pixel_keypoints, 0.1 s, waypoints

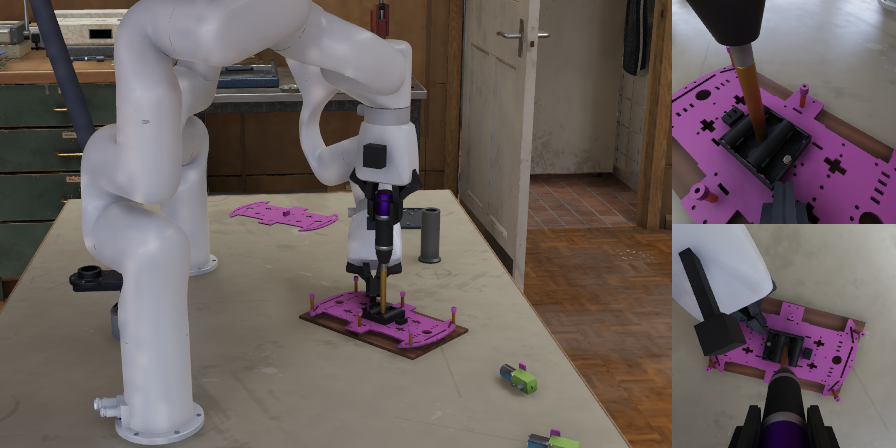R 83 -27 1712, -1 95 30, 88 15 -45, 31. L 68 117 1831, -5 84 -53, -100 -1 6, 0. Camera 709, 0 -95 -30

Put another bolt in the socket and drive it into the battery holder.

R549371499537471498558476501 L537513501530596501540597501
